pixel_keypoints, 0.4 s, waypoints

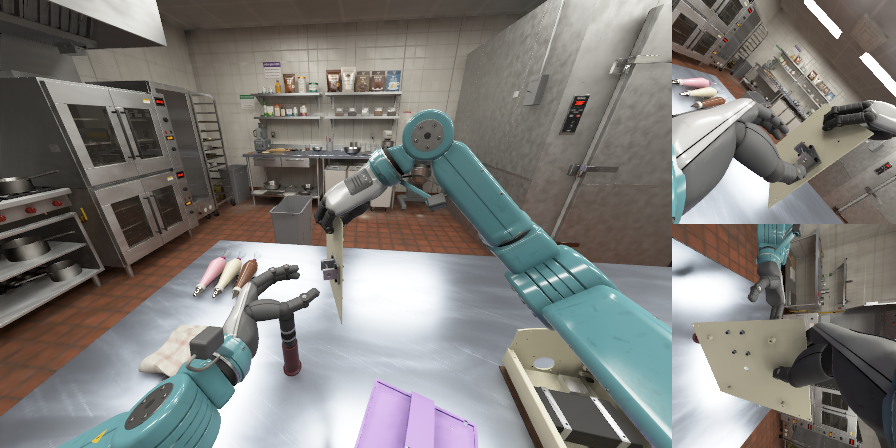R 0 4 447, -22 51 83, -91 20 -36, 0, tips 15 45 124, 20 58 124, 5 55 125. L -62 103 392, 82 -25 51, 57 33 -75, 56, tips 15 -11 124, 21 -82 125, 4 -82 125. Base. Head -13 24. Camera 595, 0 -91 -41

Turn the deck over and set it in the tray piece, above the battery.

R516441495503499496494502496t497514494i500492497m500493496 L392632498476606493454569503t500500500i500500500m500500500 E500501
